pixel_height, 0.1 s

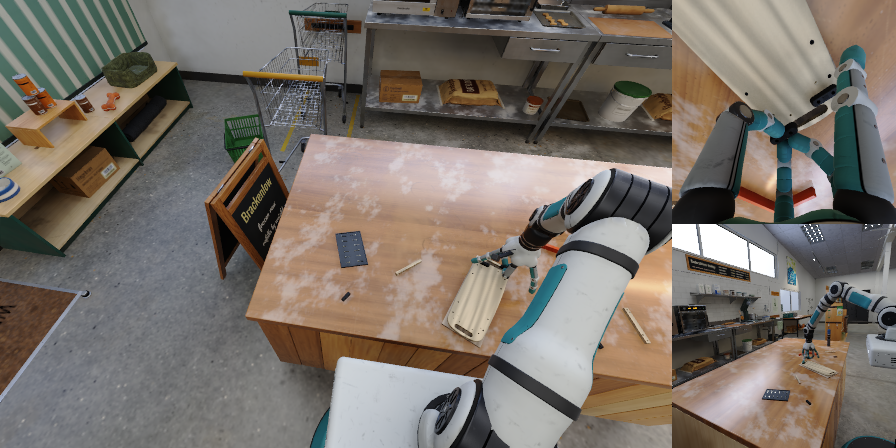R 561 854 487, 1 100 0, 60 -1 80, 10, tips 0 -13 133, 95 -31 143, 8 10 133, -7 11 133, -89 -29 145. Base. Camera 900, 0 78 62, 100 0 0

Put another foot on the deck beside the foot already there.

R505268044500500500490t500505497i505499497m500495497r502496497l500500500 B500500500
